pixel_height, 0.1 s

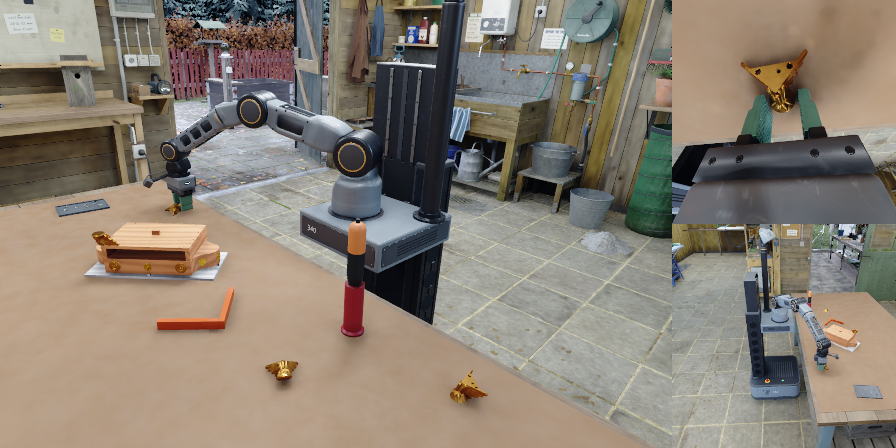R -494 530 1400, 2 100 1, -70 1 72, 35. Base. Camera 549, 1 39 92, 100 -3 0

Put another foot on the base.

R183204017500500500500
